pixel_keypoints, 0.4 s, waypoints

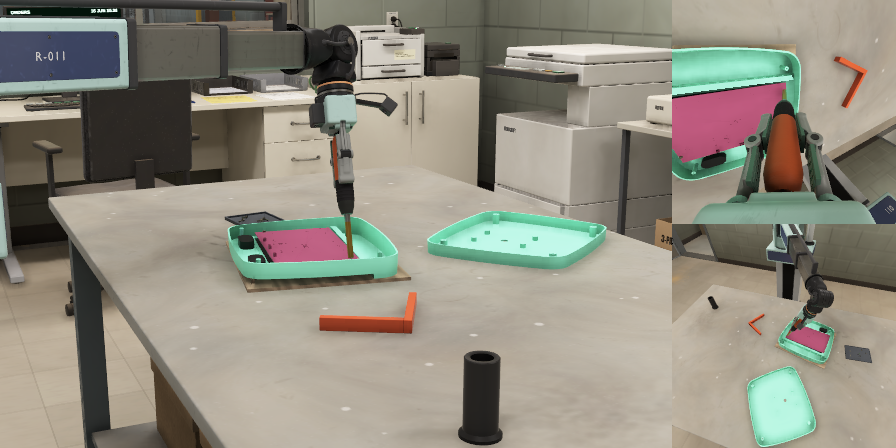R 13 -80 1664, 9 99 -14, 21 -16 -96, 30. Base. Camera 473, -1 -97 -23

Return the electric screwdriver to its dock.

R500323498504429497509422502 B500500501
